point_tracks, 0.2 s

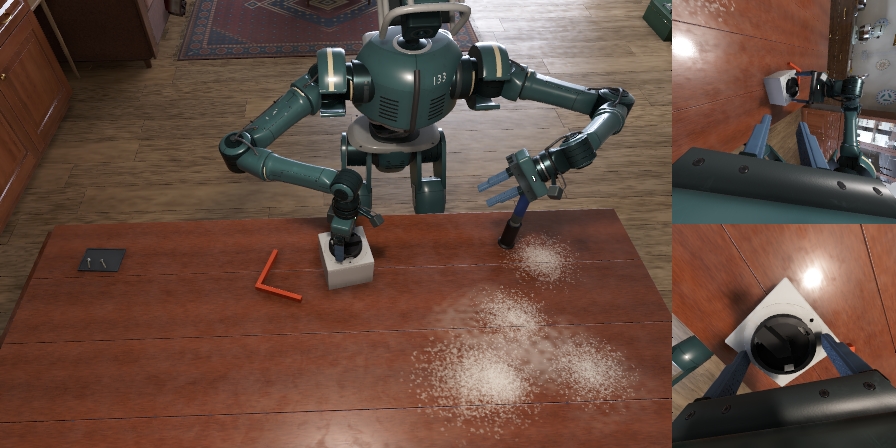R 25 45 1266, 0 64 77, -29 73 -61, 100. L 357 -70 1134, -81 42 41, -58 -71 -40, 36. Base. Camera 1121, -1 -64 -77
0: (345.2, 209.8, 1.174)
1: (350.8, 223.3, 1.303)
2: (338.0, 257.7, 1.230)
10: (536.6, 169.6, 1.084)
11: (481.2, 184.5, 1.122)
12: (491.9, 202.1, 1.145)
base: (0.000, 0.000, 0.000)

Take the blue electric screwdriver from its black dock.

0: (345.2, 203.7, 1.156)
1: (350.9, 218.0, 1.285)
2: (338.0, 252.6, 1.211)
10: (543.7, 157.5, 1.084)
11: (491.5, 180.3, 1.144)
12: (508.3, 196.1, 1.159)
